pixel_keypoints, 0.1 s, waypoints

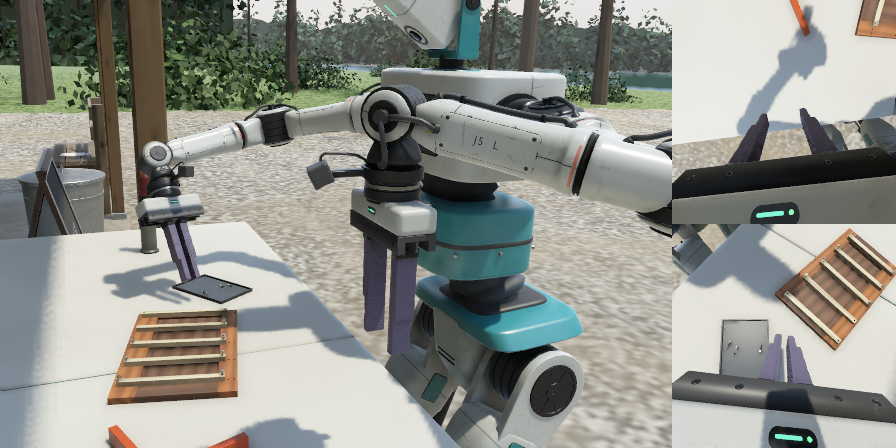R -300 103 1276, 33 93 -17, -71 12 -70, 10. L 60 129 750, -2 96 26, -37 -25 90, 56. Base. Camera 1257, 2 -97 -26

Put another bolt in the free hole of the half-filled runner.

R331504515359578513342585509 L553517500535640500563679500 B500500500
